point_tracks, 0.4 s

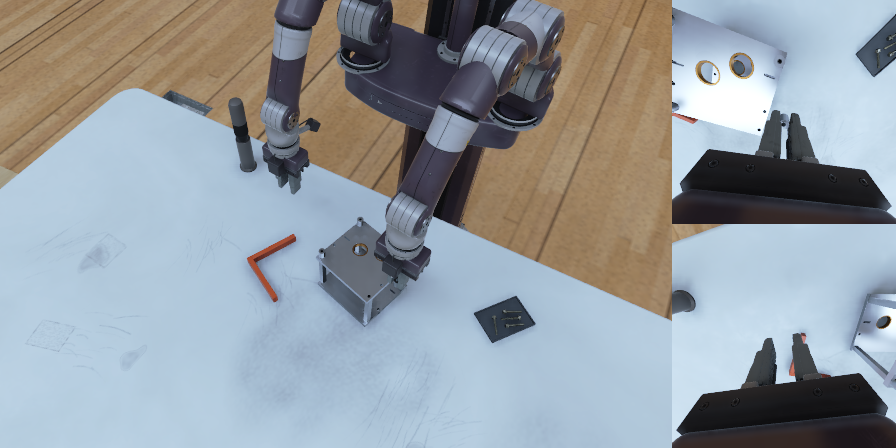R -111 -95 1247, 1 58 82, 83 45 -33, 26. L 126 110 1063, 2 57 82, 80 49 -35, 14. Base. Camera 1863, 0 -58 -81
0: (283.8, 148.0, 1.149)
1: (280.7, 179.0, 1.254)
2: (296.1, 187.1, 1.239)
10: (402.5, 245.6, 0.964)
11: (404.2, 281.6, 1.057)
12: (390.3, 272.9, 1.068)
base: (0.000, 0.000, 0.000)

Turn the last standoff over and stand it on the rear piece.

0: (283.7, 148.1, 1.149)
1: (280.7, 179.0, 1.254)
2: (296.1, 187.2, 1.239)
10: (373.4, 253.8, 0.963)
11: (374.3, 287.7, 1.058)
12: (366.4, 281.8, 1.066)
